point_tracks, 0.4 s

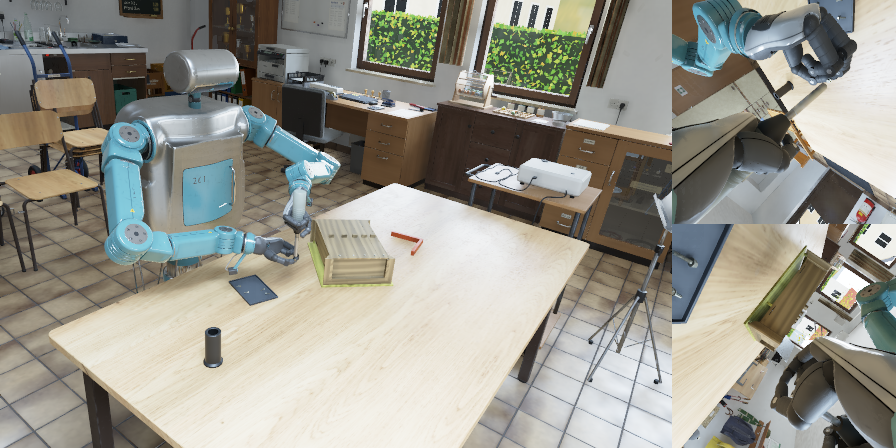R -115 111 1478, 84 45 -31, 48 -34 81, 0, tips 18 39 106, 19 52 108, 7 44 66. L -68 19 1390, 63 60 -49, 77 -45 45, 0, tips 37 -65 101, 20 -34 72, 5 -34 71. Base. Camera 841, 10 -91 -40
0: (263.8, 241.8, 1.515)
1: (294.2, 261.7, 1.470)
2: (297.9, 259.0, 1.486)
3: (0.018, 0.039, 0.106)
4: (0.019, 0.052, 0.108)
5: (0.007, 0.044, 0.066)
10: (285.3, 204.9, 1.449)
11: (313.3, 228.2, 1.394)
12: (307.6, 231.5, 1.385)
13: (0.037, -0.065, 0.101)
14: (0.020, -0.034, 0.072)
15: (0.005, -0.034, 0.071)
base: (0.000, 0.000, 0.000)

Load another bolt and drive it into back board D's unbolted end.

0: (263.8, 242.1, 1.515)
1: (294.2, 262.0, 1.470)
2: (297.8, 259.3, 1.486)
3: (0.018, 0.041, 0.106)
4: (0.020, 0.049, 0.106)
10: (285.4, 201.4, 1.445)
11: (313.5, 224.9, 1.391)
12: (307.7, 228.1, 1.382)
13: (0.034, -0.069, 0.100)
14: (0.022, -0.044, 0.055)
15: (0.006, -0.042, 0.054)
